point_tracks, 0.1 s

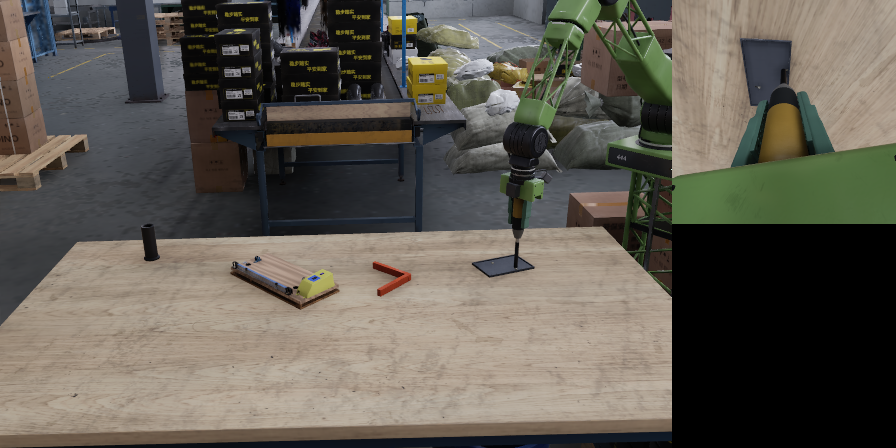R 503 4 1881, 2 93 36, 60 28 -75, 34. Base. Camera 845, -3 -93 -37
0: (520.7, 183.0, 1.838)
1: (509.5, 221.9, 1.901)
2: (525.0, 227.3, 1.861)
base: (0.000, 0.000, 0.000)

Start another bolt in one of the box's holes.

0: (520.9, 182.9, 1.838)
1: (511.0, 222.2, 1.898)
2: (523.7, 226.6, 1.865)
